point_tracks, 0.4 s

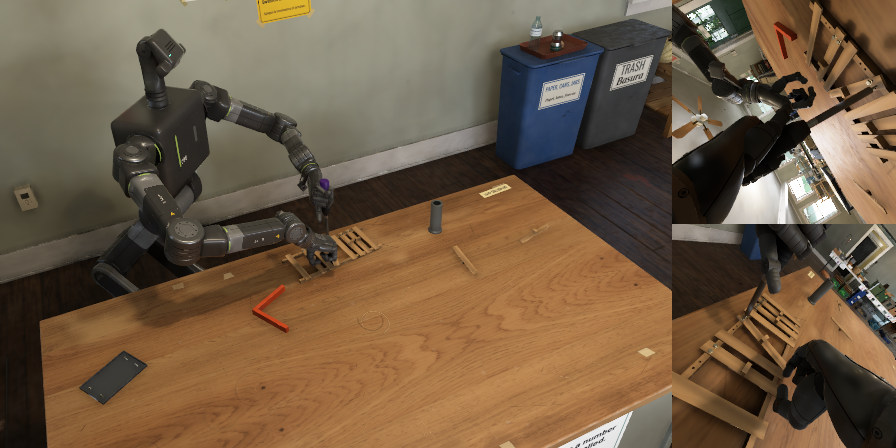R -41 122 1855, 4 80 60, 84 -35 41, 3, tips 17 33 107, 18 61 108, 6 43 74, -10 40 66, -21 39 59. L 12 -61 1877, 88 43 -19, 43 -61 66, 0, tips 65 -96 79, 21 -30 74, 5 -27 63, -11 -25 60, -29 -45 74. Base. Camera 2001, -5 -80 -59
0: (319.6, 231.7, 1.784)
1: (318.6, 263.6, 1.851)
2: (325.0, 260.7, 1.860)
3: (0.017, 0.033, 0.107)
4: (0.018, 0.061, 0.108)
5: (0.006, 0.043, 0.074)
6: (-0.010, 0.040, 0.066)
7: (-0.021, 0.039, 0.059)
10: (305.5, 187.8, 1.899)
11: (340.2, 201.8, 1.883)
12: (337.5, 205.5, 1.870)
13: (0.065, -0.096, 0.079)
14: (0.021, -0.030, 0.074)
15: (0.005, -0.027, 0.063)
16: (-0.011, -0.025, 0.060)
17: (-0.029, -0.045, 0.074)
base: (0.000, 0.000, 0.000)

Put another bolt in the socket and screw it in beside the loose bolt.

0: (319.6, 231.7, 1.784)
1: (318.6, 263.6, 1.851)
2: (325.1, 260.8, 1.860)
4: (0.018, 0.060, 0.108)
10: (305.4, 187.9, 1.900)
11: (340.1, 201.9, 1.885)
12: (337.4, 205.6, 1.872)
13: (0.064, -0.096, 0.080)
14: (0.021, -0.030, 0.072)
15: (0.005, -0.029, 0.062)
16: (-0.011, -0.027, 0.058)
